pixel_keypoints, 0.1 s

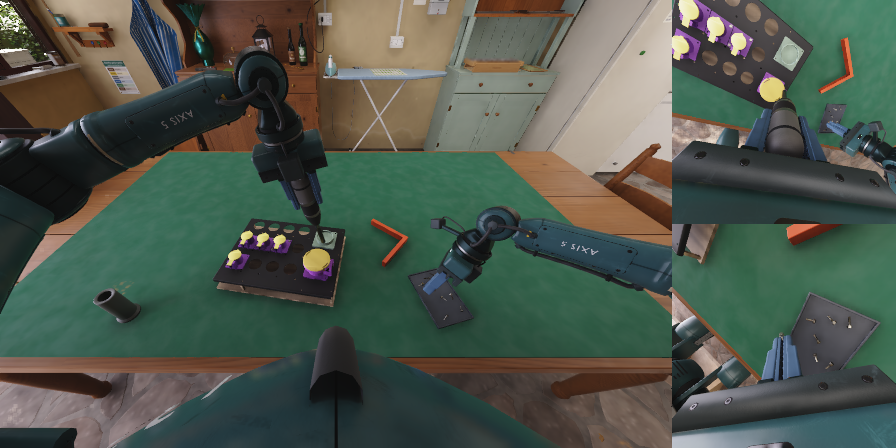R 226 152 538, -39 74 54, 58 -26 77, 2. L -56 -48 437, 19 66 72, 97 -25 -2, 35. Base. Head 0 44. Camera 538, 0 -72 -70

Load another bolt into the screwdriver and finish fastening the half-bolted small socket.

R627545496589597491590592483 L470396432504475441481484449 B500500500
